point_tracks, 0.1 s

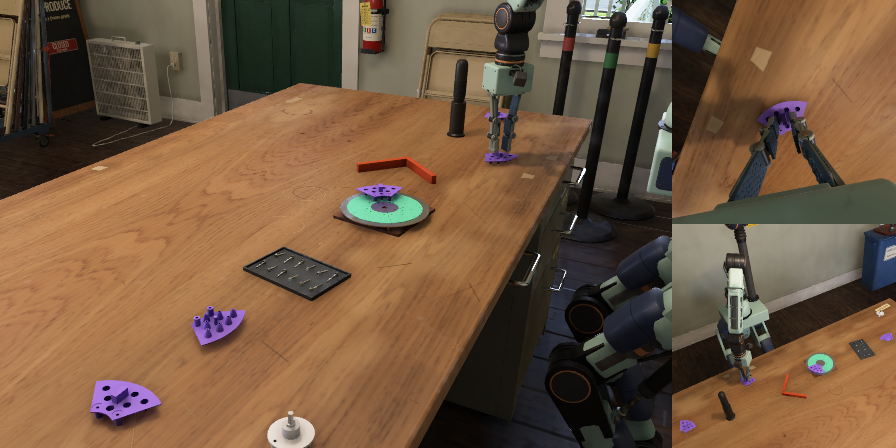R 385 -191 1504, 0 91 42, -95 14 -29, 21. Base. Camera 509, 1 -91 -42
0: (505.3, 90.5, 1.453)
1: (507.1, 140.5, 1.510)
2: (491.9, 142.2, 1.498)
base: (0.000, 0.000, 0.000)

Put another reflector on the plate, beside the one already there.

0: (504.7, 94.3, 1.456)
1: (506.3, 144.0, 1.514)
2: (491.2, 145.7, 1.502)
